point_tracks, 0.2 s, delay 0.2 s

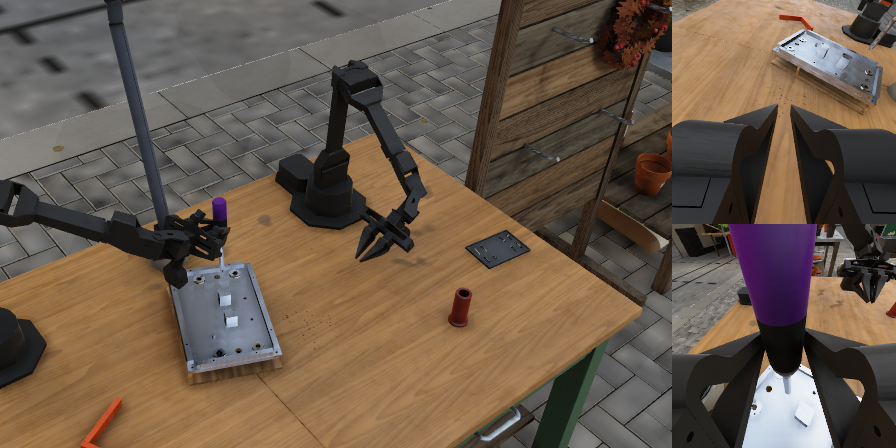R -254 10 1875, 54 -17 82, 80 41 -44, 31. L 59 76 1975, -66 73 -18, -73 -55 40, 12. Camera 2194, 7 -78 -63
0: (182.6, 237.3, 1.776)
1: (211.4, 222.6, 1.886)
2: (228.5, 232.0, 1.864)
10: (393.4, 218.2, 1.997)
11: (355.2, 252.0, 1.981)
12: (365.2, 259.7, 1.968)

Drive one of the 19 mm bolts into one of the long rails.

0: (162.4, 242.0, 1.807)
1: (190.9, 227.6, 1.917)
2: (204.9, 234.6, 1.901)
10: (408.9, 210.3, 2.024)
11: (377.5, 250.0, 2.016)
12: (389.0, 256.6, 2.009)
